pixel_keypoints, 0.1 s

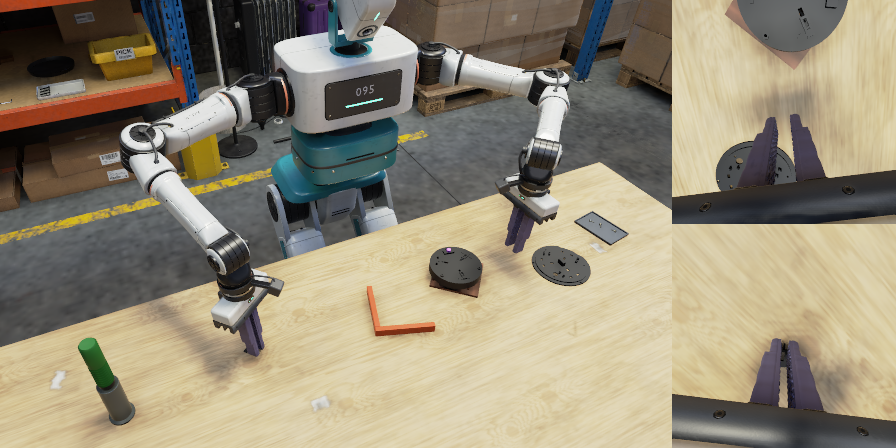R -170 259 1102, 10 79 60, -46 57 -68, 8. L 433 48 1267, -1 76 65, -46 -58 67, 17. Base. Camera 927, 0 -76 -65

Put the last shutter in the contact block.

R408622500422676498416686502 L703473499683525496697535502 B500500500
